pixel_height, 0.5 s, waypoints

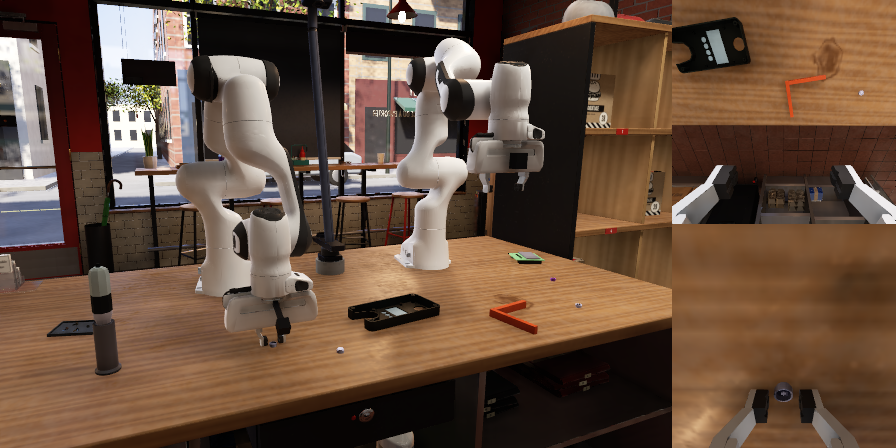R -140 432 934, 0 100 0, -93 0 -37, 26. L 401 112 1080, 0 100 0, 93 0 37, 80. Camera 451, 0 18 98, 100 0 0

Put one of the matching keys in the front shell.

R272338017500500500494 L503186338
